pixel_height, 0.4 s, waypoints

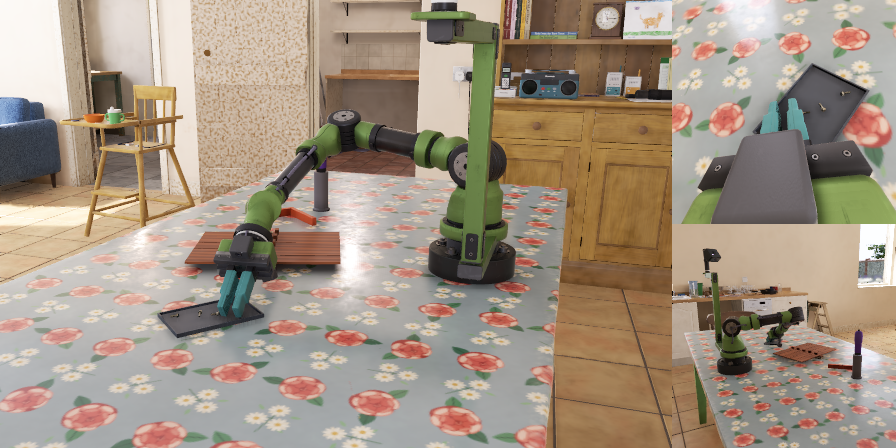R -169 405 961, -16 55 -82, -98 0 20, 14. Camera 426, 0 27 96, 100 0 0

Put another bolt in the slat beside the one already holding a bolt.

R226294045516483499500
